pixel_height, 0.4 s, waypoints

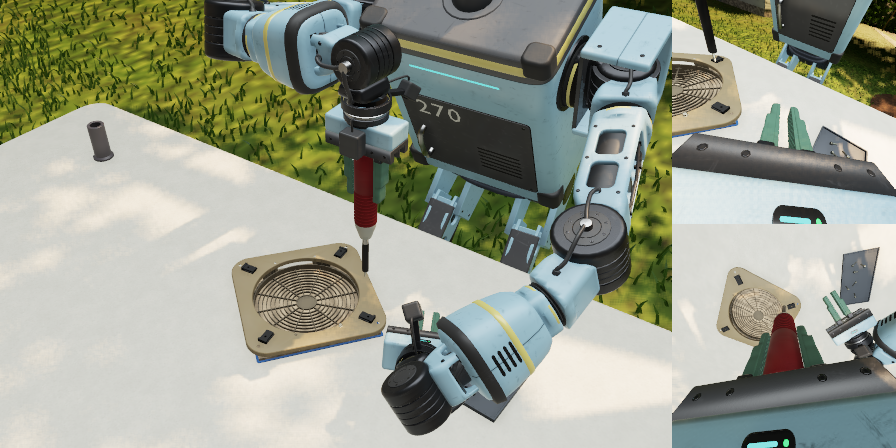R 32 568 831, 0 100 0, 81 0 -59, 36. L 126 761 747, 19 29 94, 98 2 -20, 13. Base. Camera 837, -1 61 80, 100 2 0

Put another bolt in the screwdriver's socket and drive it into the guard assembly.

R328176267500500500490 L442322076482539507497 B500500500
